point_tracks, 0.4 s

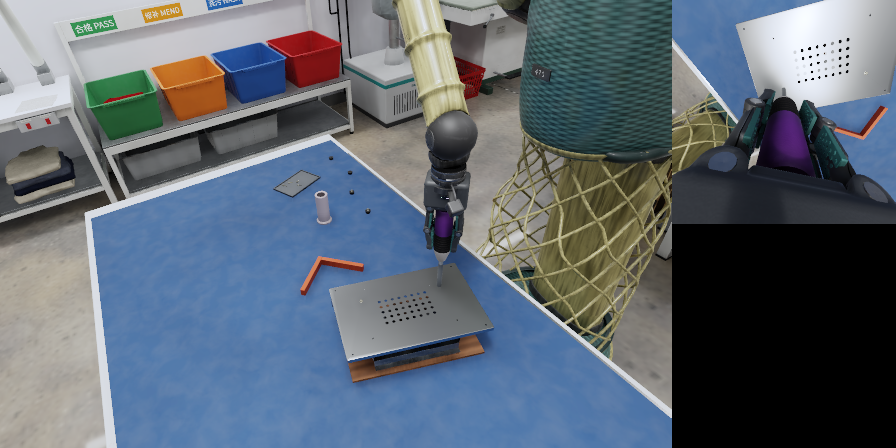R 222 27 901, 9 79 61, -95 -12 29, 34. Base. Camera 831, -9 -78 -61
0: (445.9, 187.5, 0.827)
1: (455.5, 237.5, 0.893)
2: (428.7, 234.1, 0.909)
base: (0.000, 0.000, 0.000)

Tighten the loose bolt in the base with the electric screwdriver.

0: (446.3, 185.5, 0.825)
1: (453.4, 235.5, 0.892)
2: (431.3, 232.8, 0.904)
